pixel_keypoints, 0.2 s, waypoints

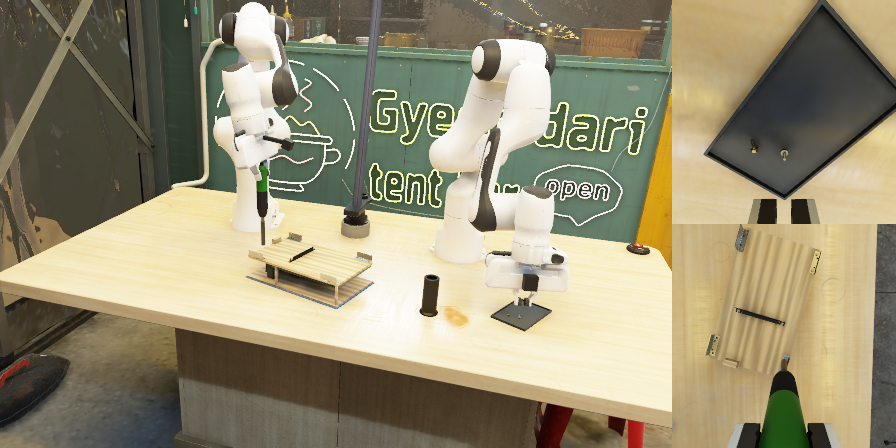R -197 -134 1525, 20 94 27, -29 32 -90, 30. L 469 192 1439, -4 97 25, 100 6 -7, 9. Camera 717, 3 -94 -34

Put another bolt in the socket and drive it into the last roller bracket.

R415357500427421491424424509 L691544500691612501678612499
